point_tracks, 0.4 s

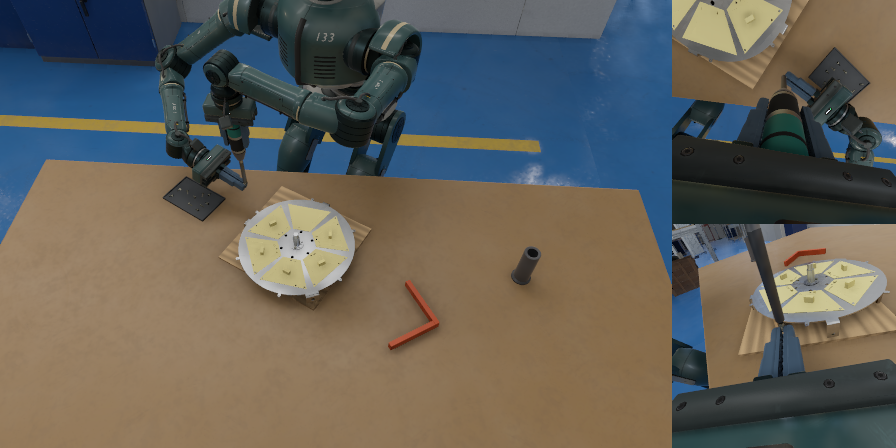R -251 -105 1456, 84 53 -10, -49 69 -53, 2. L -239 -201 1317, 0 61 80, -99 -12 10, 36. Base. Camera 1173, 0 -61 -80
0: (203.6, 160.1, 1.468)
1: (243.0, 180.7, 1.462)
2: (238.2, 186.0, 1.450)
10: (227.6, 100.5, 1.221)
11: (224.2, 138.3, 1.320)
12: (246.9, 140.9, 1.314)
base: (0.000, 0.000, 0.000)

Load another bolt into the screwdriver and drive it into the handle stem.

0: (203.5, 159.8, 1.467)
1: (242.8, 180.6, 1.461)
2: (238.4, 185.5, 1.450)
10: (227.0, 100.4, 1.223)
11: (226.3, 138.5, 1.320)
12: (243.4, 140.4, 1.316)
base: (0.000, 0.000, 0.001)
